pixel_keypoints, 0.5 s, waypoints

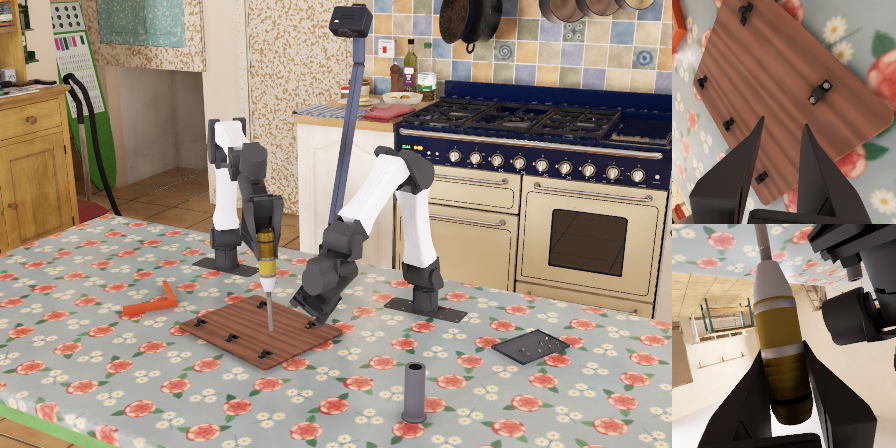R -145 65 1713, 27 70 -67, 96 -10 27, 36. L -64 186 1849, -53 62 58, 77 64 3, 37. Camera 1600, -1 -95 -32

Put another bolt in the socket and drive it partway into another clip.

R419505500418567501440563499 L502569495482643475467611495
